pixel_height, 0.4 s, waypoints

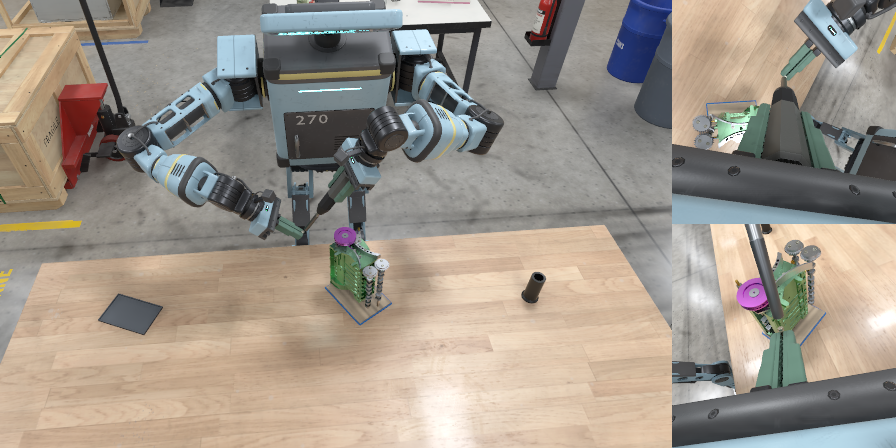R -104 944 877, 79 61 -6, -9 1 -100, 2. L -1 789 866, -50 86 4, -36 -25 90, 31. Base. Camera 1191, 0 72 69, 100 0 0

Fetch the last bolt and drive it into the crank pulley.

R299231253500501500498 L337189403500500500469 B500500500
